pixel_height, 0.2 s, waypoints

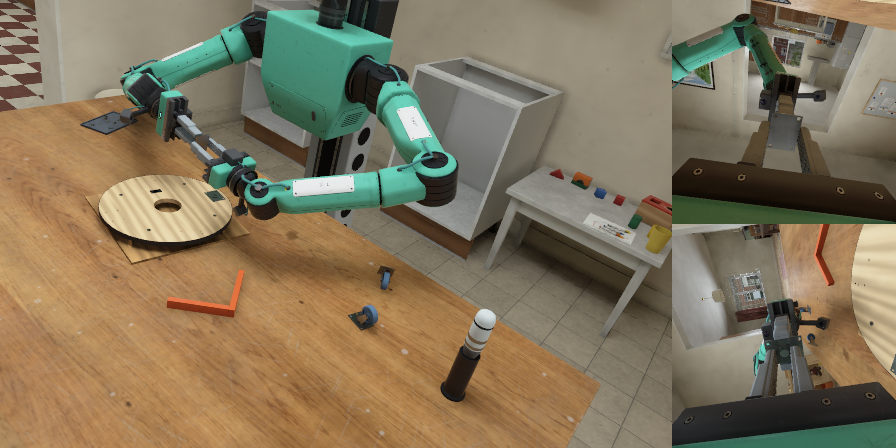R -226 543 1161, 73 17 -66, -13 99 11, 17. L -201 550 1141, -75 -17 64, -65 0 -76, 35. Base. Camera 752, 10 52 85, 98 -19 0

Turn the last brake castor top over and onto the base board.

R196140206500501501500 L203145202500500500490 B500500500
